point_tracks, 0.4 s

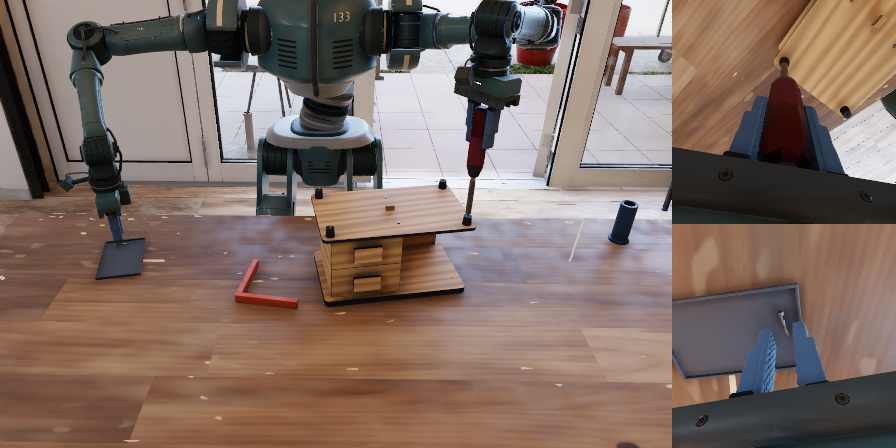R -517 20 1324, -1 85 53, -29 -51 81, 18. L 263 -157 1021, 0 85 52, -56 -43 71, 31. Base. Camera 753, 0 -85 -53
0: (106.0, 186.6, 1.260)
1: (116.4, 235.5, 1.308)
2: (116.8, 227.3, 1.339)
10: (488.2, 71.7, 0.959)
11: (468.8, 132.7, 1.039)
12: (489.3, 141.6, 1.003)
base: (0.000, 0.000, 0.000)

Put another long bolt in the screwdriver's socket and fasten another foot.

0: (106.1, 186.6, 1.260)
1: (116.4, 235.6, 1.308)
2: (116.9, 227.3, 1.339)
10: (487.8, 75.6, 0.962)
11: (474.3, 138.6, 1.032)
12: (482.4, 142.2, 1.018)
